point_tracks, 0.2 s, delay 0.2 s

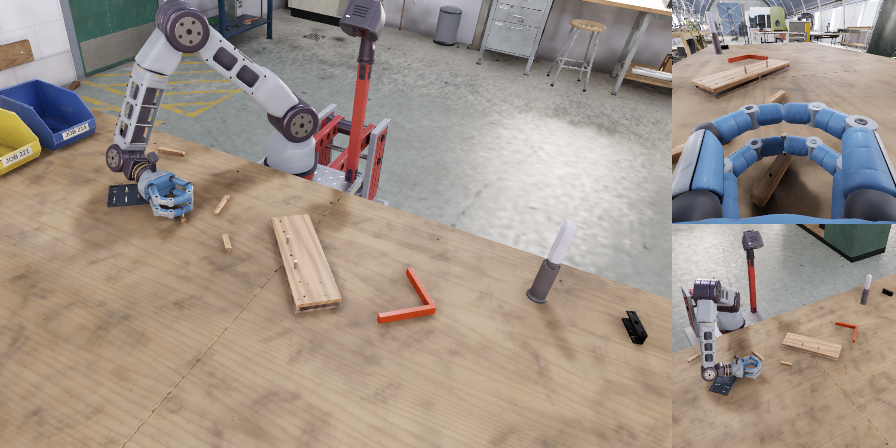R -375 -42 1200, 75 53 -40, -64 40 -66, 0, tips 18 -6 129, 18 6 129, -18 6 130, -18 -7 130. Base. Camera 764, 9 -80 -59
0: (154.3, 181.9, 1.248)
1: (186.7, 204.7, 1.207)
2: (179.9, 207.7, 1.193)
3: (0.018, -0.006, 0.129)
4: (0.018, 0.006, 0.129)
5: (-0.018, 0.006, 0.130)
6: (-0.018, -0.007, 0.130)
base: (0.000, 0.000, 0.000)

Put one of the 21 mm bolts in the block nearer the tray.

0: (154.5, 182.9, 1.250)
1: (186.8, 205.7, 1.209)
2: (180.0, 208.8, 1.196)
3: (0.018, -0.002, 0.127)
4: (0.018, 0.000, 0.126)
5: (-0.018, -0.001, 0.126)
6: (-0.018, 0.001, 0.125)
